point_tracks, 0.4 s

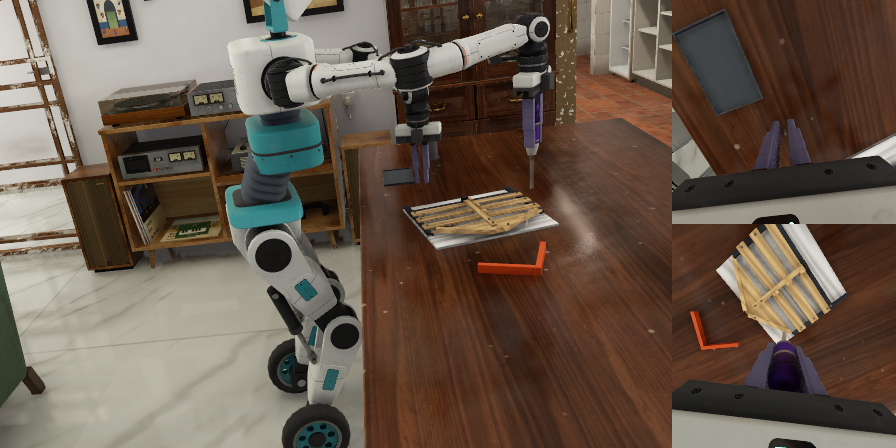R 472 -201 1554, 12 92 37, 57 -37 74, 35. L 259 -136 1943, 13 92 37, 96 -2 -27, 14. Base. Camera 663, -13 -92 -37
0: (531.5, 89.0, 1.510)
1: (527.9, 142.1, 1.534)
2: (535.9, 135.9, 1.574)
10: (418.1, 138.7, 1.899)
11: (426.9, 177.2, 1.938)
12: (415.6, 177.7, 1.947)
base: (0.000, 0.000, 0.000)

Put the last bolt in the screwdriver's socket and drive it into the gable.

0: (531.4, 88.4, 1.510)
1: (530.3, 139.6, 1.546)
2: (533.3, 137.3, 1.561)
10: (418.3, 140.6, 1.890)
11: (428.1, 179.3, 1.930)
12: (414.4, 179.7, 1.941)
